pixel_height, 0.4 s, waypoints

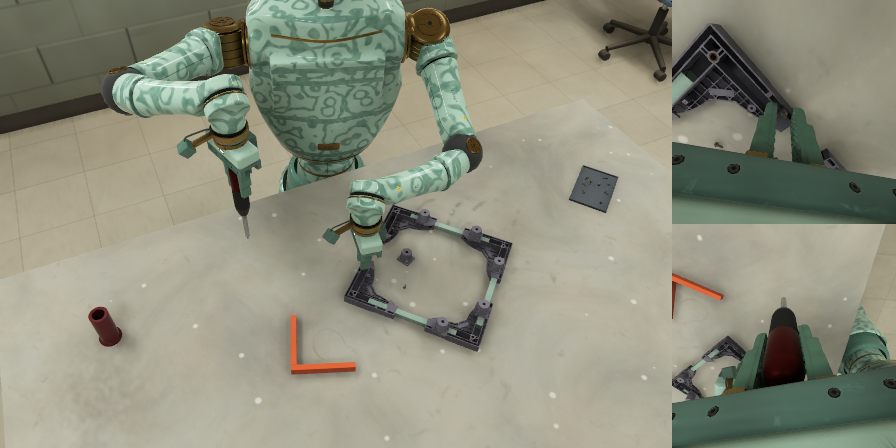R -191 804 808, 0 100 0, -66 0 75, 32. L 64 1051 811, 0 100 0, -24 0 97, 16. Base. Camera 1086, 0 75 66, 100 0 0

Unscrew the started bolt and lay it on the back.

R239184283500500500468 L362259034499500500494
